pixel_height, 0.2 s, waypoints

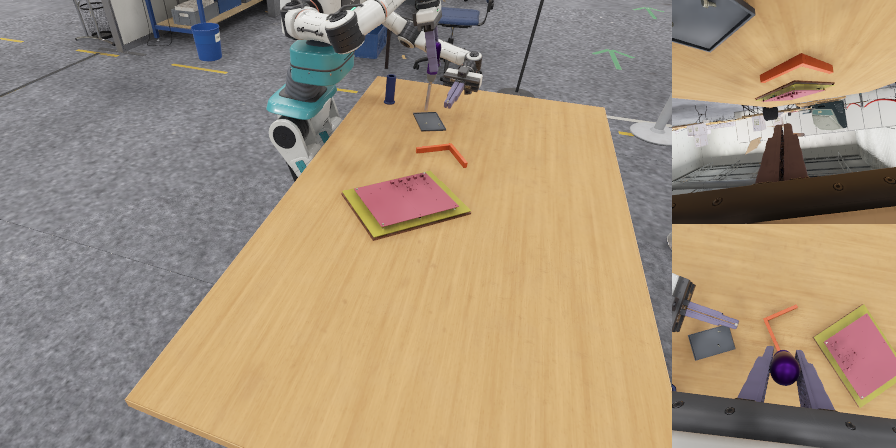R 300 473 1307, 24 97 -8, -34 0 -94, 32. L 393 646 1420, -48 26 -84, 87 0 -50, 2. Base. Camera 783, 0 64 76, 100 0 0

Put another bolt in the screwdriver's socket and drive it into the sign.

R443056323500500499468 L447102136500500500501 B500500500
